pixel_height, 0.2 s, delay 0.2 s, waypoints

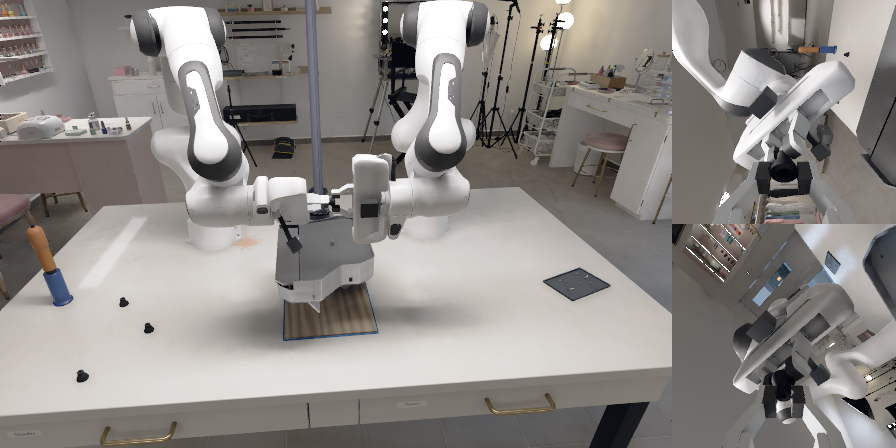R -34 377 808, 100 0 7, -5 71 71, 12. L -4 376 810, -100 0 -7, 0 100 0, 22. Camera 695, -1 47 88, 100 2 0

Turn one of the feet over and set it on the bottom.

R322202318500500500518 L336200320500500500478
